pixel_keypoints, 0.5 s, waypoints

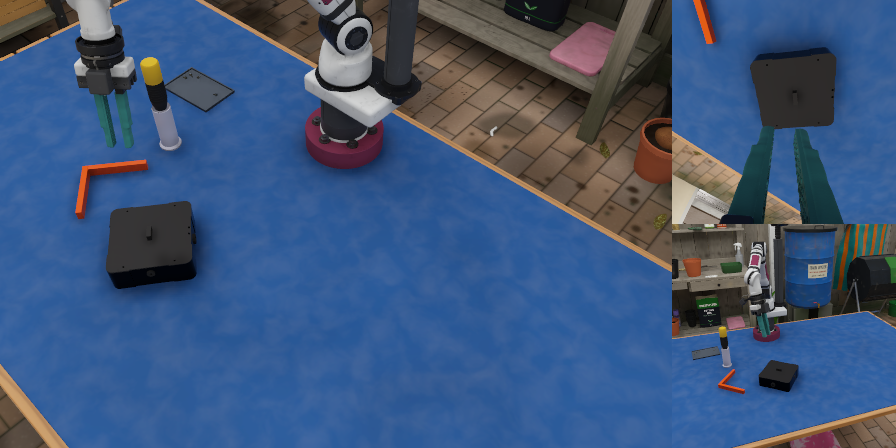R -361 -141 1059, -2 81 59, 100 4 -2, 18. Camera 961, 0 -64 -77

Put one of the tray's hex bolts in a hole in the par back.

R274182529274277540294288529
